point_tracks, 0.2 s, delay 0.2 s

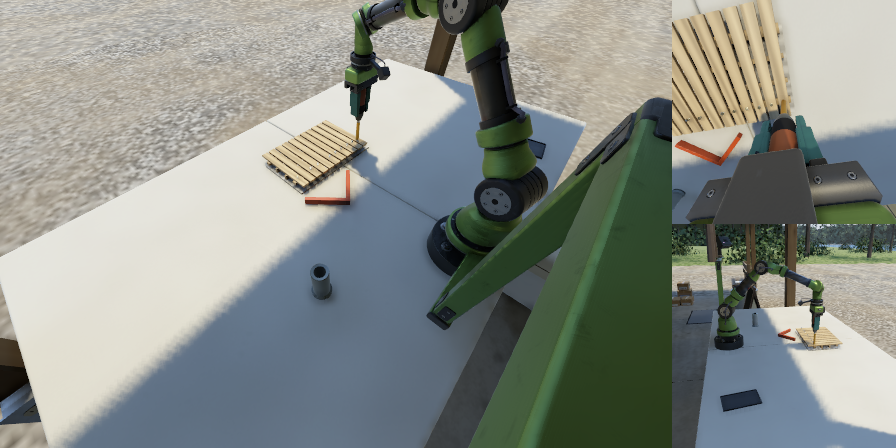R 75 -366 766, 1 59 81, 69 -58 42, 33. Camera 1297, 0 -59 -80
0: (361.3, 66.0, 0.670)
1: (352.8, 111.3, 0.755)
2: (363.7, 105.0, 0.777)

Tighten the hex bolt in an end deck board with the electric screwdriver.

0: (361.1, 68.9, 0.675)
1: (353.6, 112.9, 0.763)
2: (362.4, 107.7, 0.781)
